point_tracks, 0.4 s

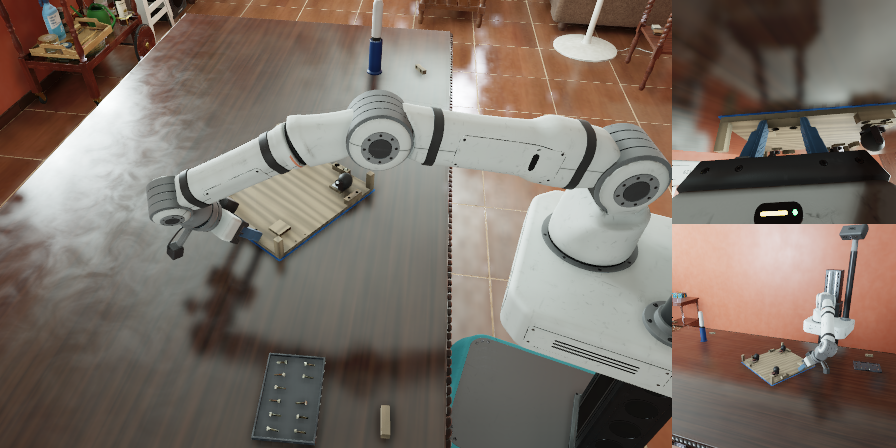R -184 11 1086, 44 22 87, -75 -45 49, 46. Base. Camera 776, 0 -73 -68
0: (208.1, 214.3, 0.981)
1: (256.5, 235.6, 1.070)
2: (235.3, 220.9, 1.102)
base: (0.000, 0.000, 0.000)

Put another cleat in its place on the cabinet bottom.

0: (208.5, 213.2, 0.981)
1: (255.8, 233.9, 1.071)
2: (236.6, 220.6, 1.100)
